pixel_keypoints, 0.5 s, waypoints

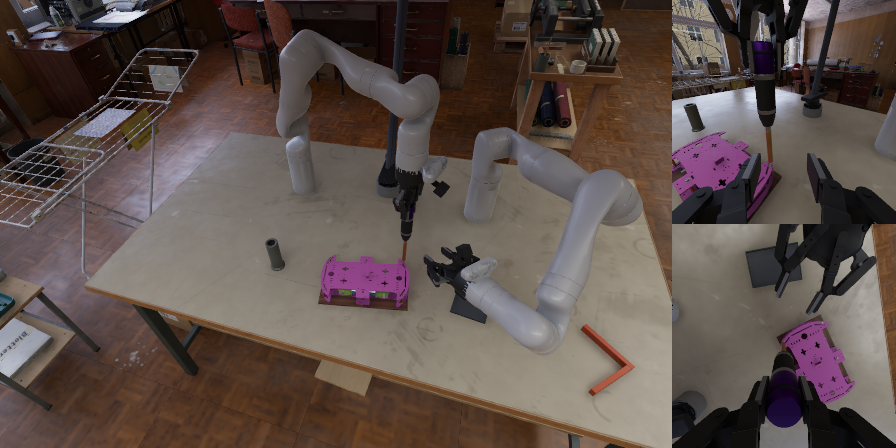R 190 -40 1001, 8 72 69, -58 60 -55, 31. L 270 88 1008, -41 -42 81, 90 -35 27, 50. Camera 1712, -8 -72 -69

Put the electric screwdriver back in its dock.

R558392467560447466554458474 L632585500
